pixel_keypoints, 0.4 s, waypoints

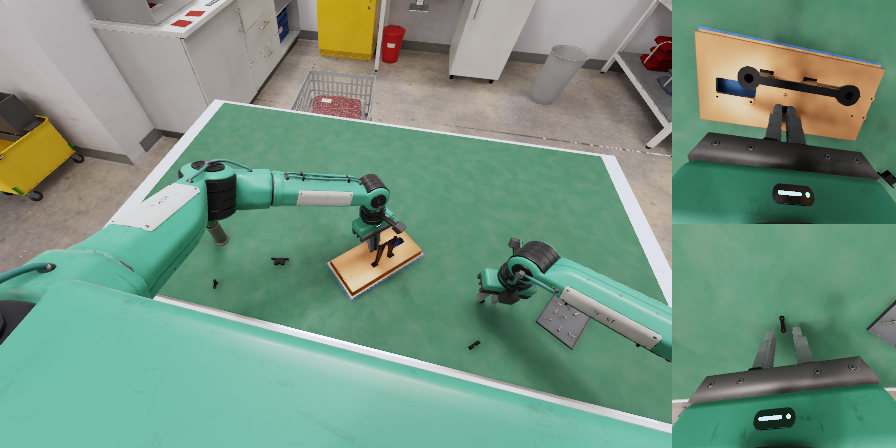R 410 199 747, 0 57 82, 99 13 -9, 26. L 114 66 840, 11 70 70, -85 43 -29, 8. Base. Camera 770, 0 -57 -82

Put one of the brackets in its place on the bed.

R673581500 L535487503534532504539528501
